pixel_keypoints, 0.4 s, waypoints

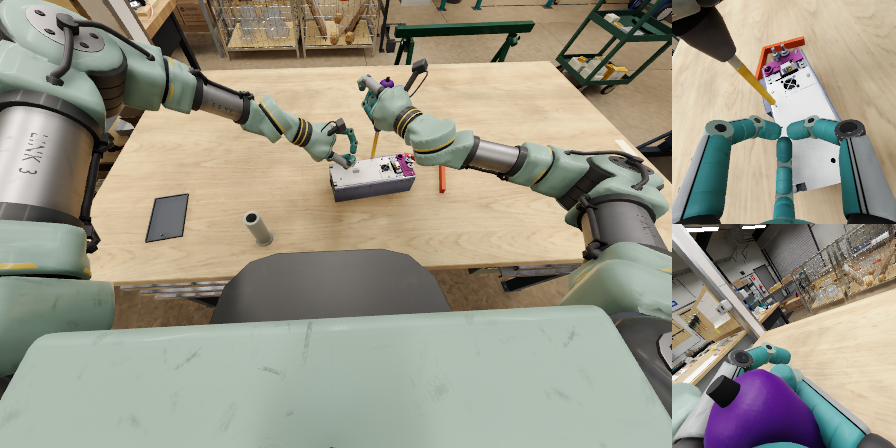R 62 -329 537, -55 -72 42, 39 22 89, 9, tips 0 -1 137, -14 -8 56, 18 -12 84. L 48 -187 619, 79 15 59, 24 81 -53, 8, tips 0 12 132, 10 -6 132, -11 -6 133. Base. Camera 556, 0 -49 -87

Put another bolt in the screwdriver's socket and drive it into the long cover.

R557333496524291506526300491t500501499i525520463m459514437 L480374500518405496515392503t500499500i500500500m500500500 B500500500
